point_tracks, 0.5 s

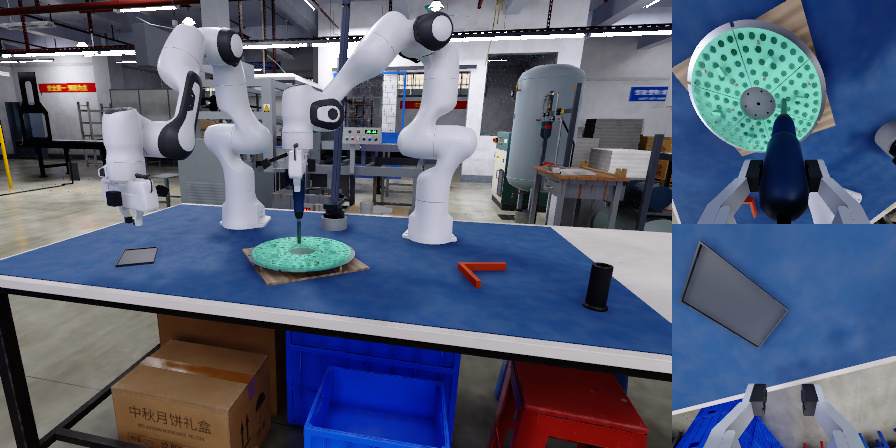R -542 -12 1021, -2 97 24, 84 14 -52, 30. L -113 -112 1136, -1 97 23, -3 -23 97, 36. Camera 380, 1 -97 -24
0: (126.5, 173.6, 0.992)
1: (126.5, 217.4, 1.034)
2: (137.1, 220.0, 1.008)
10: (296.6, 144.1, 1.109)
11: (297.6, 184.1, 1.164)
12: (296.3, 186.7, 1.109)

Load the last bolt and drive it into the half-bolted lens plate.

0: (126.6, 173.6, 0.992)
1: (126.6, 217.4, 1.034)
2: (137.2, 220.0, 1.008)
10: (296.9, 145.1, 1.109)
11: (297.8, 185.3, 1.160)
12: (296.6, 187.5, 1.114)
